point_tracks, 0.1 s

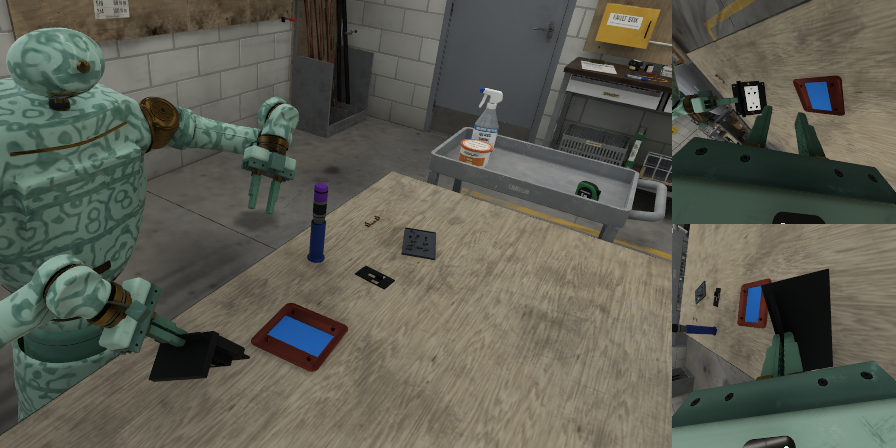R -274 196 876, 57 50 65, -14 84 -53, 4. L -165 -40 1119, -16 97 -17, 81 23 54, 33. Base. Camera 784, 9 -86 -50
0: (117.4, 308.8, 0.799)
1: (178.6, 329.6, 0.883)
2: (174.4, 342.7, 0.870)
10: (270.4, 153.3, 1.139)
11: (270.8, 207.9, 1.133)
12: (249.4, 201.9, 1.104)
base: (0.000, 0.000, 0.000)

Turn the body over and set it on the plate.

0: (120.4, 292.1, 0.806)
1: (175.9, 317.1, 0.893)
2: (175.0, 327.0, 0.880)
10: (267.1, 155.3, 1.134)
11: (262.4, 209.7, 1.122)
12: (242.4, 201.2, 1.090)
